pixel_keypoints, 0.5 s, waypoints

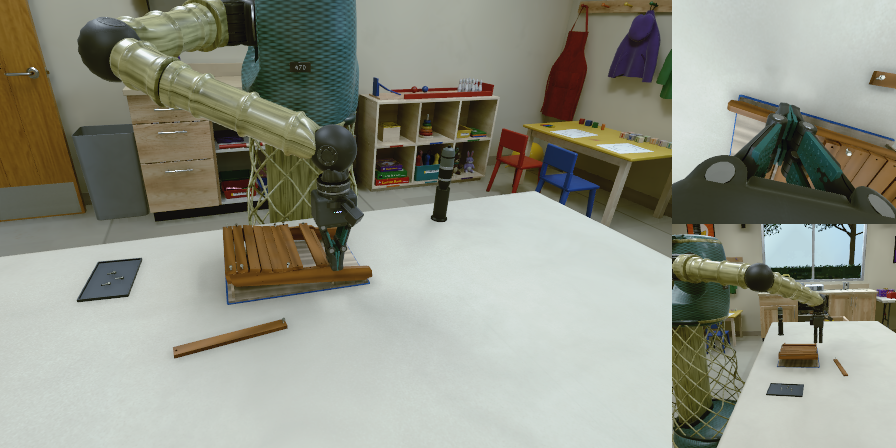R -3 70 841, 1 89 45, -96 13 -23, 0. Base. Camera 517, 2 -89 -45

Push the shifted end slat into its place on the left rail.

R497476504504553505492556503 B500500500
